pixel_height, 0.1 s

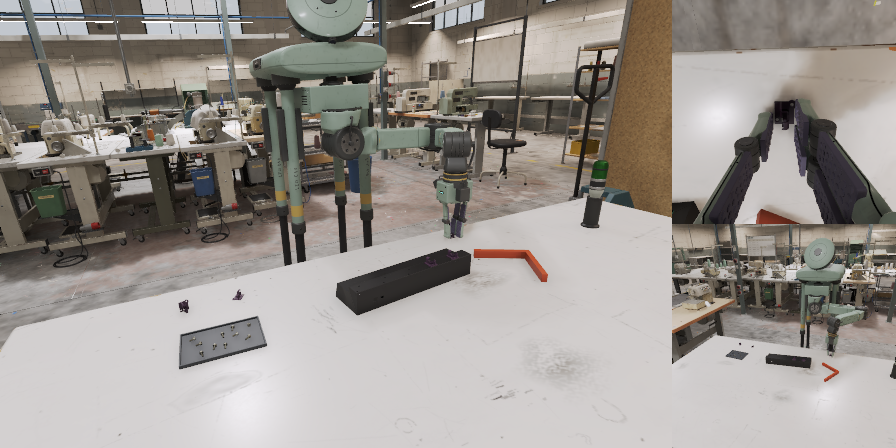R 312 407 1018, 0 100 0, 93 0 36, 20. Base. Camera 429, -2 34 94, 100 6 0

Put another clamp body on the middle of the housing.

R451230021500500500486
